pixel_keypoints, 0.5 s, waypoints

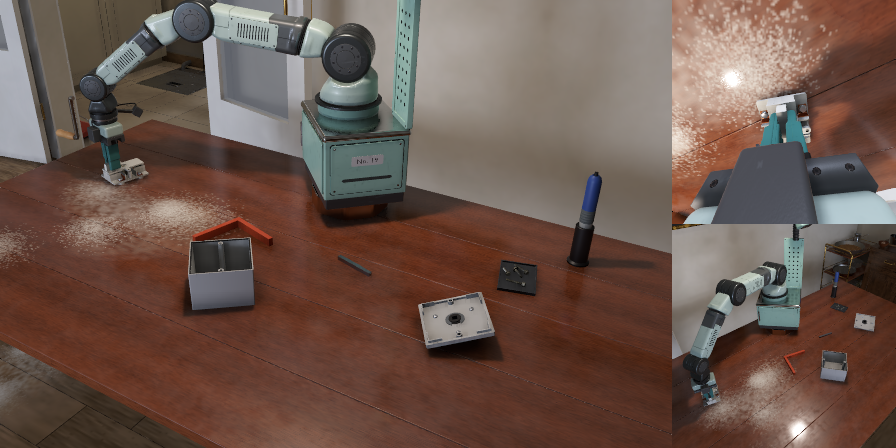R -602 -163 1853, 0 86 51, -68 -37 63, 11. Camera 820, 1 -87 -49

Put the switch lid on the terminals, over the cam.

R271348500280411502277408498
